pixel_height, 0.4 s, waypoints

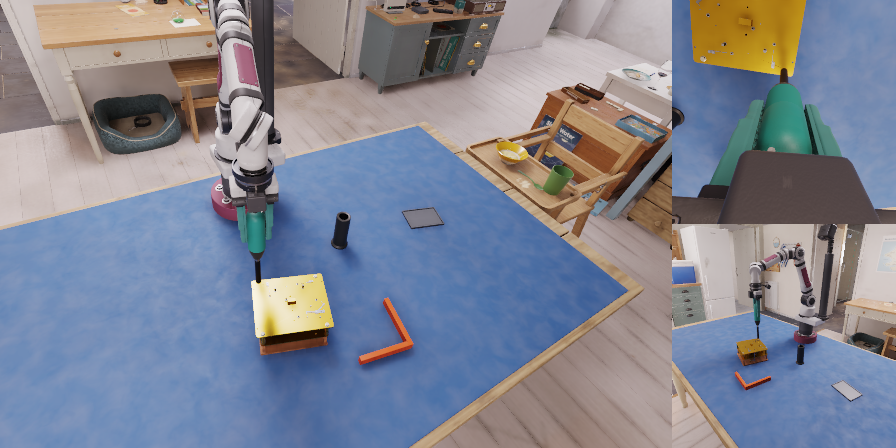R -97 569 531, 0 100 1, -96 0 -28, 36. Camera 812, 8 70 71, 99 -11 0

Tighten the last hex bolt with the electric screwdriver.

R255234238500500500464
